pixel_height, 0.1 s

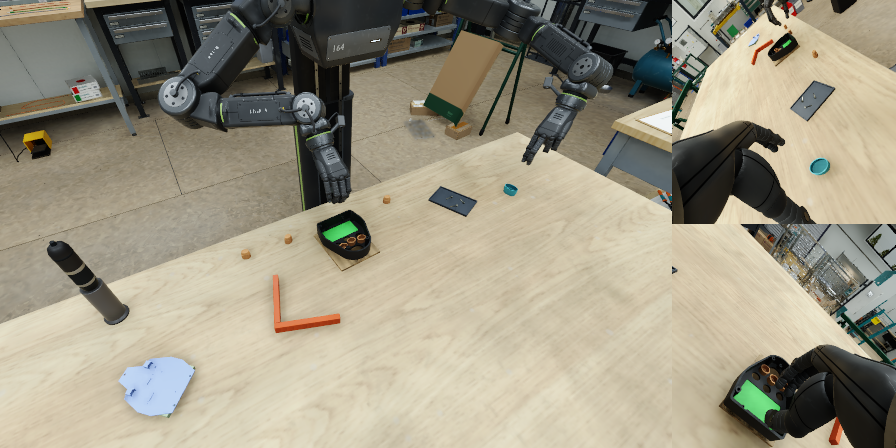R -1 503 624, 0 100 0, 52 0 -85, 24, tips 12 21 105, 18 58 105, 3 58 105, -11 58 103, -23 59 92. L 531 479 768, 11 99 12, 74 -16 66, 81, tips 13 11 103, 20 -89 104, 6 -90 105, -8 -33 56, -18 -33 50. Base. Camera 617, -1 70 72, 100 1 0

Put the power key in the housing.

R337192114500500500499t500500500i500500500l500499500 L532155128490516511500t500500500r500500500l499500501 B500500500
